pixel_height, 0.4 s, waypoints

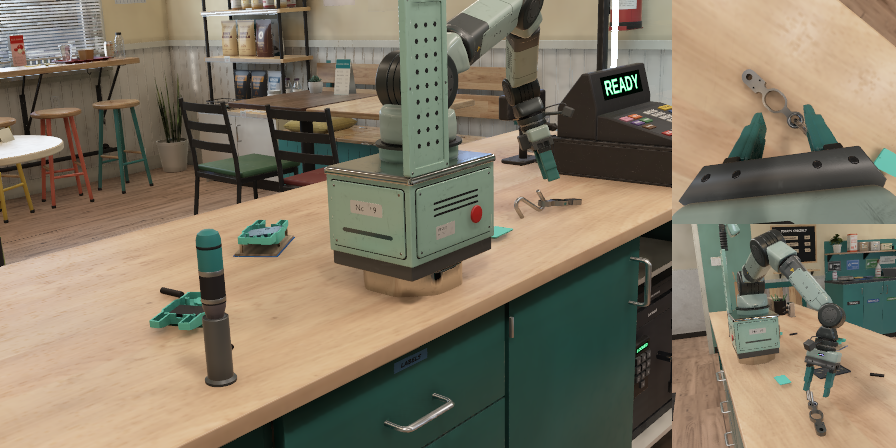R 503 461 2110, 30 95 -13, -4 -12 -99, 54. Camera 552, -1 26 97, 100 5 0

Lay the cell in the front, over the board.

R556177079501455526500
